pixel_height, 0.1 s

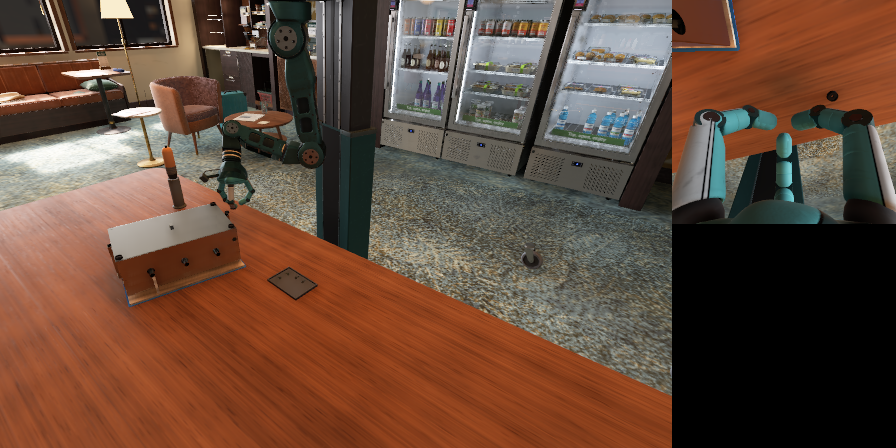R -334 560 1089, -2 100 -2, -6 2 100, 20, tips 0 -18 137, 16 9 136, -16 9 137. Base. Camera 616, 0 50 87, 100 -1 0

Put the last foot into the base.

R229204042502516499501t500500500i500500500m500500500 B500500500
